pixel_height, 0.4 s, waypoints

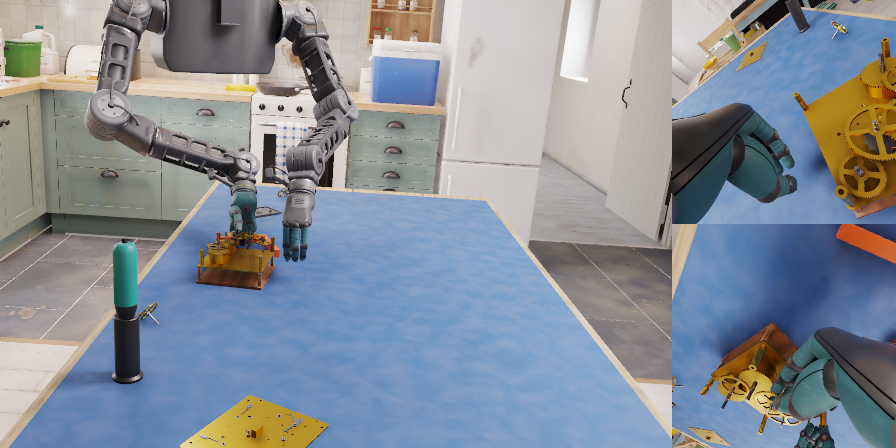R -198 486 1544, 15 1 -99, 3 100 2, 0, tips 14 41 124, 23 52 125, 7 54 125, -10 43 56. L -70 511 1481, 0 100 0, 1 0 100, 9, tips 15 -35 124, 21 -59 125, 4 -59 126, -12 -60 122. Base. Camera 567, 2 28 96, 100 -6 0

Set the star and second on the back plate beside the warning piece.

R238234073499500499500t501511496i499494497m499494497r500499501 L290253057500500500501t500501501i499500500m500500500r500500500 B500500500
